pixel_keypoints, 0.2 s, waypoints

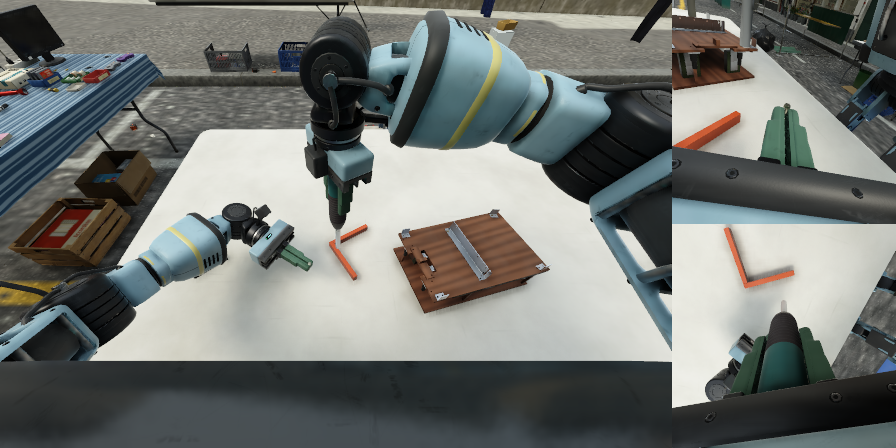R 3 -42 421, 1 62 79, 50 68 -54, 33. L -70 94 565, 85 48 -19, -50 68 -54, 2. Base. Camera 603, 0 -62 -78

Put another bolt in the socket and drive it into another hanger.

R471378472474464459479476499 L429520500466566496473551503 B500500500
